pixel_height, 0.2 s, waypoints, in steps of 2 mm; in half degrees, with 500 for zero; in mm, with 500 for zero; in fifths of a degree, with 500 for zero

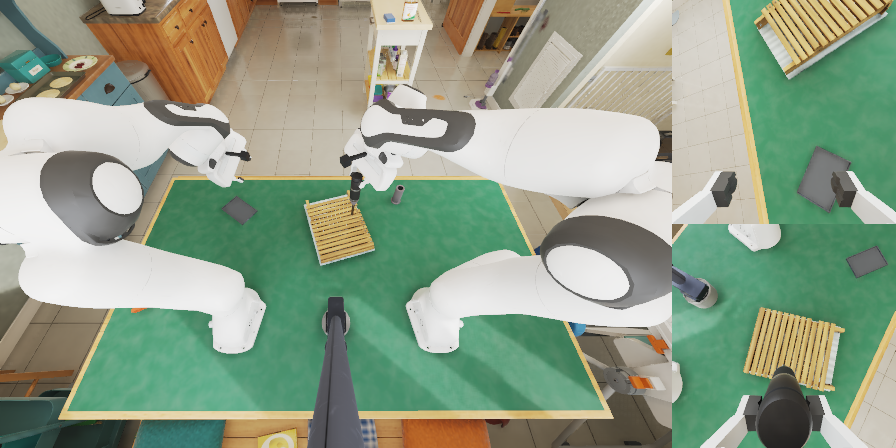R 70 556 490, -42 88 -23, -49 -1 87, 36. L -351 634 609, 49 86 12, -22 26 -94, 80. Head 0 60. Camera 1656, 0 87 50, 100 0 0

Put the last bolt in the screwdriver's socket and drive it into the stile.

R367188543500499499490 L233171510500512523500 E500500
